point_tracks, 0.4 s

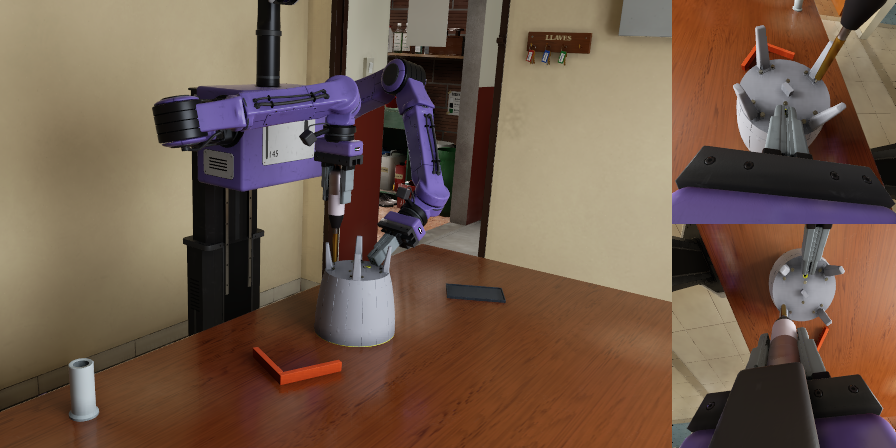R 2 -60 1461, -4 97 25, 80 18 -57, 36. L 89 76 1518, -63 67 -39, -67 -22 71, 2. Base. Camera 619, 4 -97 -26
0: (338.1, 139.5, 1.430)
1: (325.6, 193.1, 1.476)
2: (346.2, 197.2, 1.445)
10: (406.6, 221.2, 1.565)
11: (371.3, 255.6, 1.526)
12: (378.3, 258.0, 1.510)
base: (0.000, 0.000, 0.000)

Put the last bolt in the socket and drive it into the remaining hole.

0: (338.3, 140.6, 1.430)
1: (327.7, 194.5, 1.473)
2: (344.4, 197.9, 1.447)
10: (406.4, 222.2, 1.566)
11: (370.6, 256.6, 1.528)
12: (378.8, 259.5, 1.510)
